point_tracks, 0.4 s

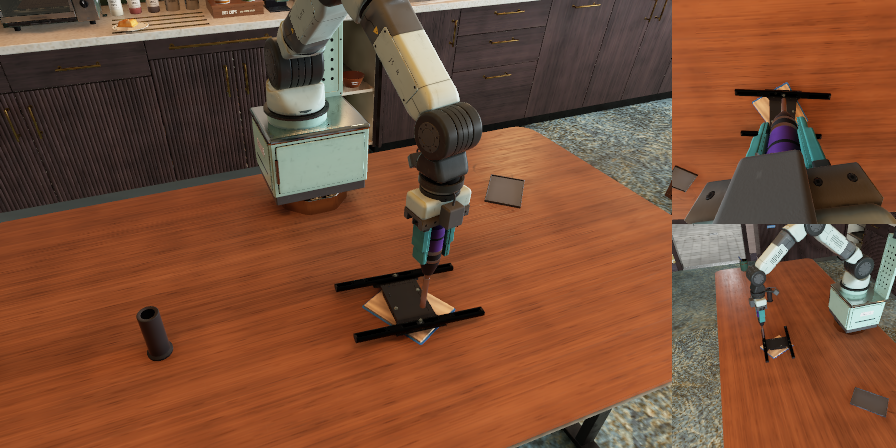R 164 46 832, 1 81 59, -88 29 -38, 37. Camera 1505, -1 -80 -59
0: (438.3, 190.5, 0.761)
1: (443.4, 244.4, 0.843)
2: (416.6, 254.6, 0.821)

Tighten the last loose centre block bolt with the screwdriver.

0: (437.5, 196.6, 0.769)
1: (434.1, 252.7, 0.844)
2: (424.7, 256.3, 0.836)
